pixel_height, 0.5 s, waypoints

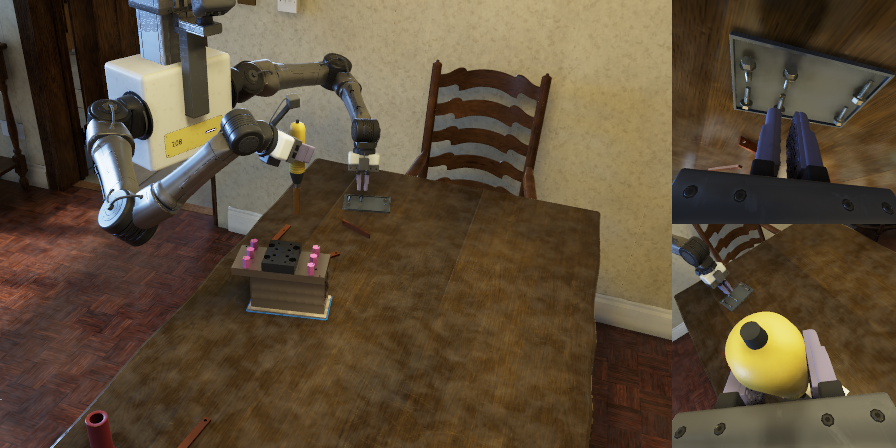R -54 640 1397, 67 47 57, 64 0 -76, 35. L 119 983 1897, -1 96 -28, 100 0 -3, 10. Base. Camera 1046, 2 51 86, 100 -4 0

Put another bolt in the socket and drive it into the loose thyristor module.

R300149406500500500484 L360196020501500500499
